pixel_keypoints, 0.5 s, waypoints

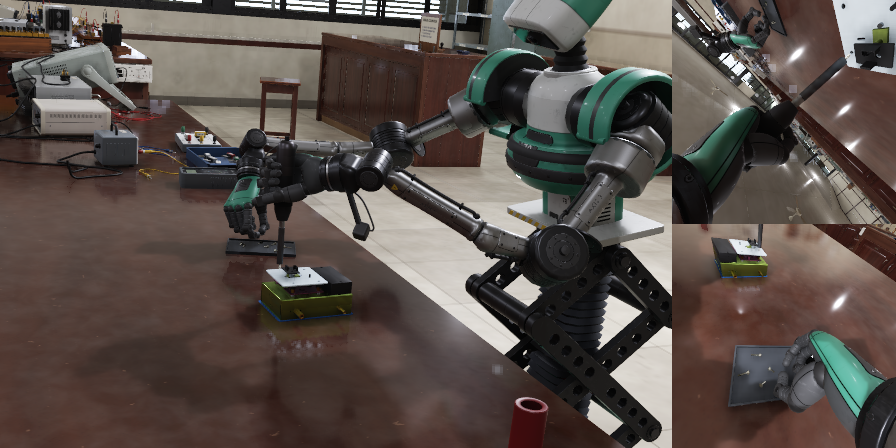R -165 31 1838, 25 96 16, -38 25 -89, 1, tips 18 35 106, 19 59 108, 6 44 74, -10 40 66, -21 39 59. L -150 -57 1452, -96 11 -26, 27 5 -96, 0, tips 35 -62 103, 20 -36 70, 5 -35 71, -9 -30 67, -21 -28 66. Base. Camera 540, 8 -96 -26

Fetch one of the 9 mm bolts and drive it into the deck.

R409441500427517502420522498t500500500i500500500m500500500r500500499l500500500 L479442501413454501411454501t499498499i501492486m499489486r498490483l499487481 B500500500
